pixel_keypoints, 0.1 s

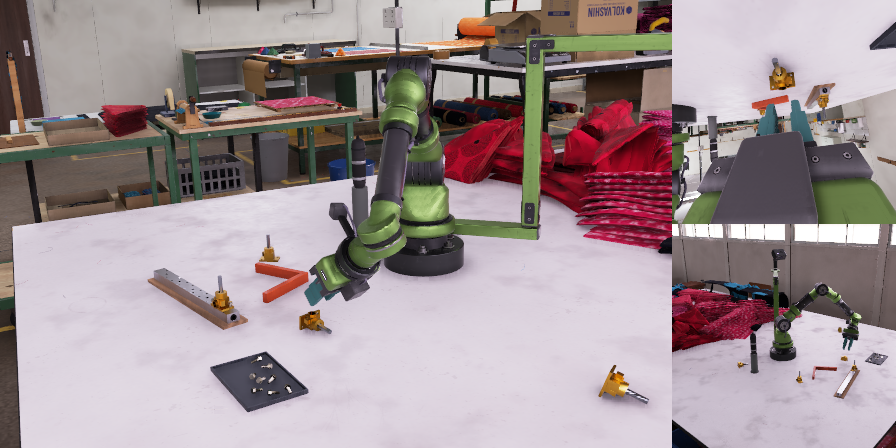R -27 116 1249, -43 46 78, -78 24 -57, 21. Camera 540, -4 -96 -29

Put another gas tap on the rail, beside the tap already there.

R527599497497615500477626499
